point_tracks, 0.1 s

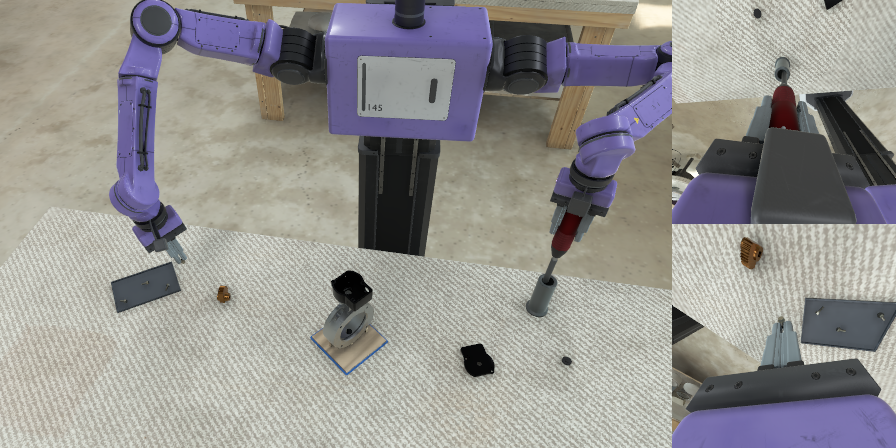R -361 72 1226, 20 64 74, -79 55 -26, 3. L 442 10 1022, 2 70 72, -89 -31 33, 35. Camera 1008, -3 -70 -72
0: (153.7, 220.8, 1.137)
1: (181.8, 251.4, 1.229)
2: (173.3, 257.0, 1.223)
10: (586.4, 180.8, 0.936)
11: (551.5, 223.6, 1.031)
12: (581.4, 232.8, 1.013)

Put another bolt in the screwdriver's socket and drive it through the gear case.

0: (173.8, 219.4, 1.114)
1: (209.9, 247.1, 1.202)
2: (203.7, 253.8, 1.197)
10: (571.6, 160.9, 0.911)
11: (546.7, 209.5, 1.000)
12: (557.9, 212.7, 0.994)
